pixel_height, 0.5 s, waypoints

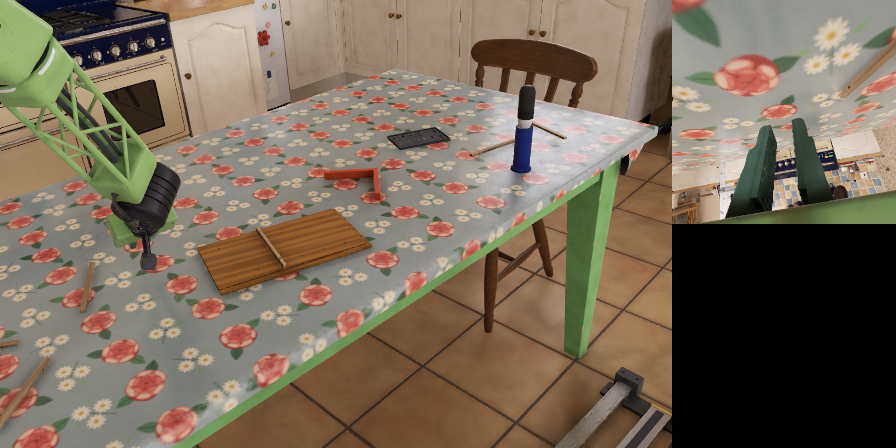R -430 581 990, -40 70 59, -83 0 -56, 18. Base. Camera 633, -4 50 87, 100 7 0

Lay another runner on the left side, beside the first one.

R081267040499539500500 B500500500
